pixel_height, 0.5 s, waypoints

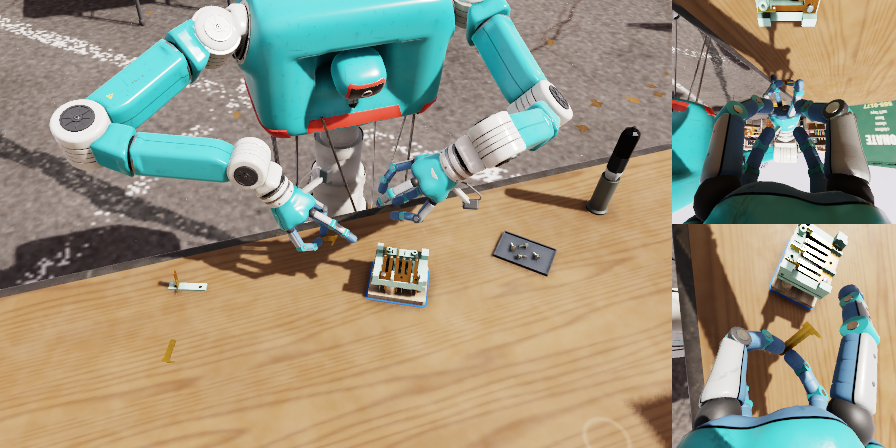R -17 822 744, 58 81 -7, -42 22 -88, 5, tips 0 -9 111, 75 0 122, 0 10 112, -84 0 118. L 102 707 729, -70 71 9, 39 48 -78, 35, tips 0 24 123, 25 0 123, 0 -24 123, -24 0 124. Base. Camera 922, 1 72 69, 100 -1 0

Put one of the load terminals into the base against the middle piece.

R335233118469467485495t500504497i500500500m500492494r499500499 L390200214500500500501t500501501i500500500m500500500r500500500
